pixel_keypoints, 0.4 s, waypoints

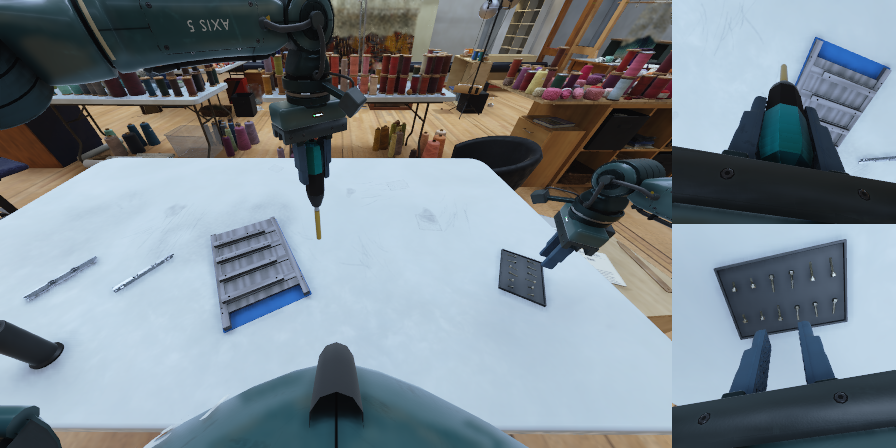R 492 78 519, -1 75 66, 49 -57 66, 27. L -40 -93 412, 0 74 67, -82 38 -42, 33. Base. Head 0 42. Camera 491, 0 -74 -67

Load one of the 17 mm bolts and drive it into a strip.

R748491505711560505709540504 L472314497473425515482420481
